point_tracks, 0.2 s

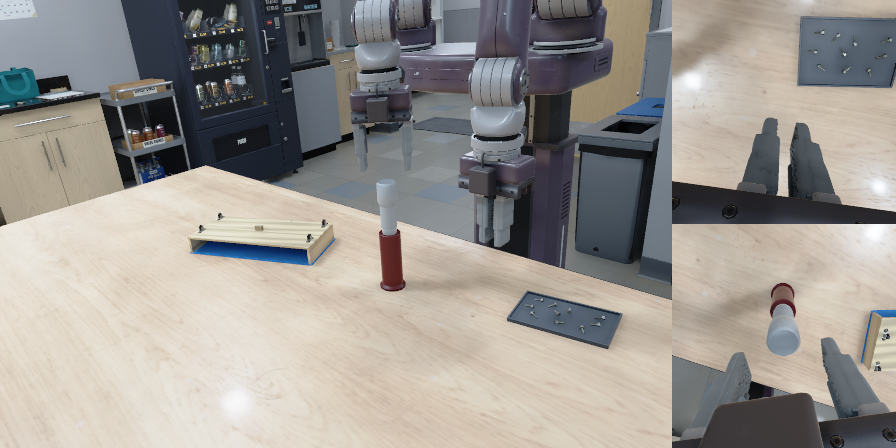R 84 -106 867, 10 91 40, -97 0 25, 66. L 238 16 764, 10 92 39, 68 22 -70, 14. Base. Camera 487, -10 -92 -39
0: (379.4, 89.6, 0.819)
1: (409.4, 160.1, 0.856)
2: (359.6, 161.7, 0.878)
10: (495.4, 156.5, 0.717)
11: (503.8, 236.3, 0.752)
12: (483.4, 230.9, 0.776)
base: (0.000, 0.000, 0.000)

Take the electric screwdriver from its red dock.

0: (379.2, 91.5, 0.820)
1: (409.3, 161.9, 0.857)
2: (359.5, 163.5, 0.878)
10: (495.4, 156.6, 0.717)
11: (503.8, 236.4, 0.751)
12: (483.4, 231.0, 0.775)
